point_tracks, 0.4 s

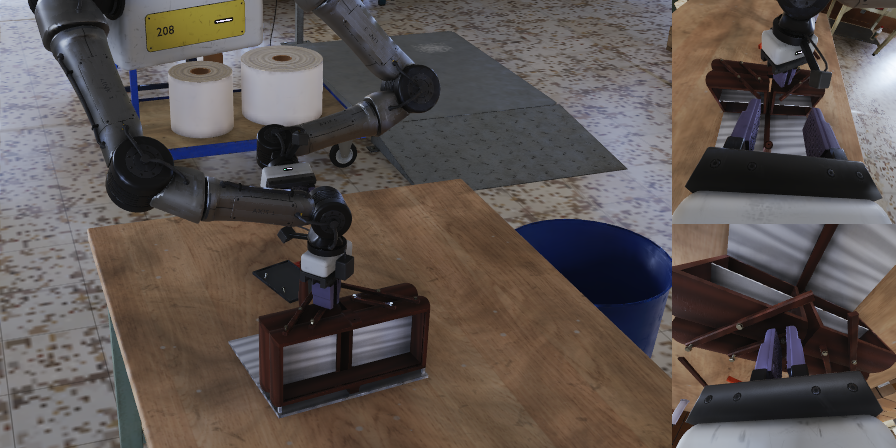R -18 133 1891, -2 89 46, 52 -39 76, 10. L -70 -24 1986, 31 73 -61, -94 14 -31, 54. Base. Camera 1174, 2 -89 -46
0: (326.2, 238.2, 1.835)
1: (320.8, 300.3, 1.880)
2: (329.5, 292.9, 1.903)
10: (280.8, 166.0, 2.059)
11: (279.5, 212.8, 1.974)
12: (316.6, 207.7, 1.997)
base: (0.000, 0.000, 0.000)

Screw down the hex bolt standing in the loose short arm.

0: (326.0, 238.3, 1.835)
1: (328.2, 300.8, 1.879)
2: (321.8, 292.6, 1.903)
10: (280.9, 165.9, 2.058)
11: (279.6, 212.8, 1.974)
12: (316.7, 207.7, 1.997)
